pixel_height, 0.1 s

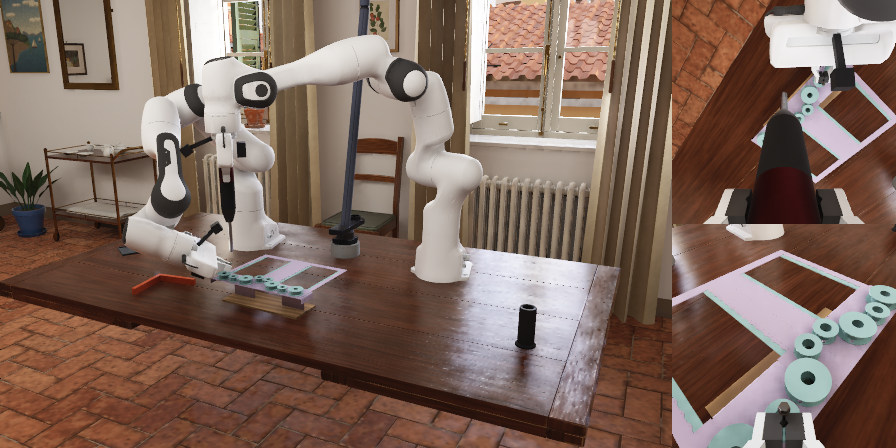R -309 556 1586, 88 44 20, 22 0 -98, 2. L -280 288 1513, 1 100 0, -18 0 98, 37. Camera 669, 0 27 96, 100 1 0

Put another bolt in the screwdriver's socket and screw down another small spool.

R229263123503512493498 L224175380500500500490
